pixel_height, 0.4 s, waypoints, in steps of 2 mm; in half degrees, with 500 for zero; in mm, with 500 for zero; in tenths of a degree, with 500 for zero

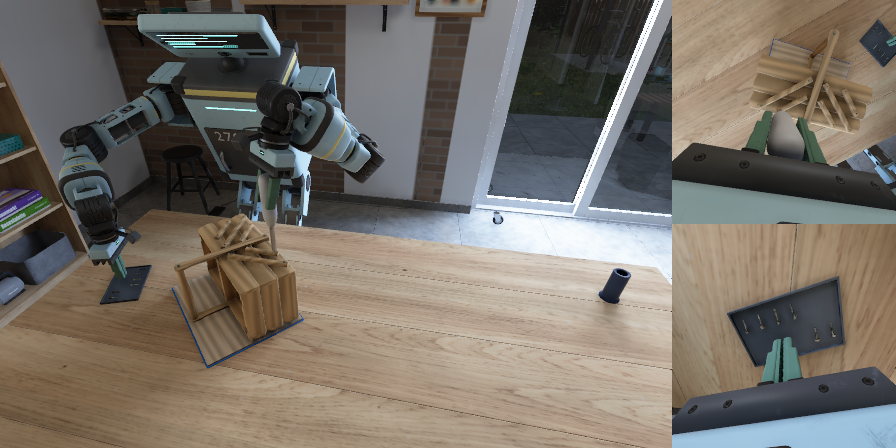R -613 675 790, 0 100 0, 9 0 -100, 2. L -154 387 696, -20 97 -15, -61 0 80, 33. Base. Camera 1468, 0 54 84, 100 0 0

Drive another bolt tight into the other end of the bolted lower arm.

R120272397500500500502 L265201538500500500467 B500500500
